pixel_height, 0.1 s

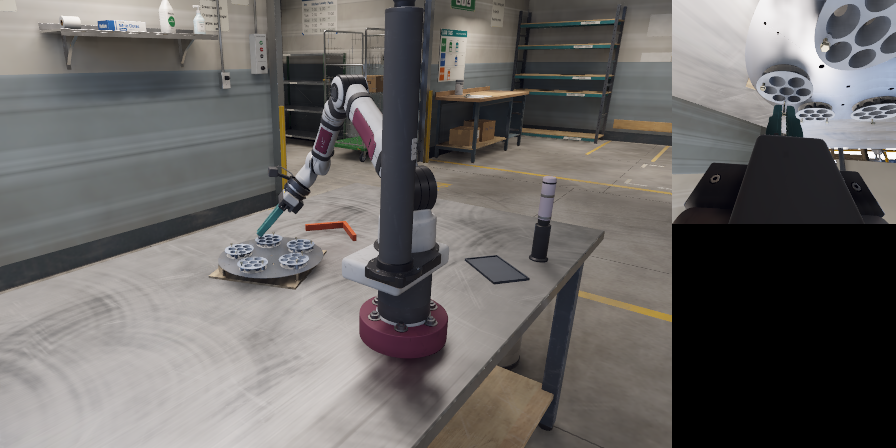R -207 445 1225, -65 76 -7, 13 2 -99, 6. Camera 510, 0 33 94, 100 1 0

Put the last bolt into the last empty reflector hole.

R261231063500500500497
